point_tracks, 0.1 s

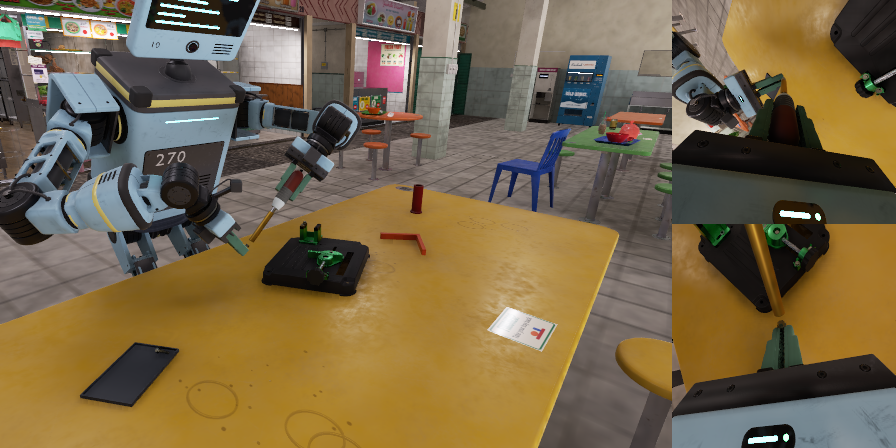R -218 56 948, 42 63 65, 66 28 -70, 4. L -118 -79 990, -55 81 -20, 79 58 19, 30. Base. Camera 529, 3 -94 -35
0: (207.3, 213.7, 0.871)
1: (237.2, 246.0, 0.957)
2: (242.4, 249.3, 0.940)
10: (313.6, 151.1, 1.014)
11: (294.2, 196.3, 0.995)
12: (277.2, 184.0, 0.986)
base: (0.000, 0.000, 0.000)

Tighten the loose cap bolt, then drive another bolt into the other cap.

0: (207.3, 213.6, 0.870)
1: (237.6, 246.2, 0.955)
2: (242.0, 249.0, 0.941)
10: (313.4, 151.0, 1.014)
11: (289.0, 192.6, 0.992)
12: (282.0, 187.5, 0.989)
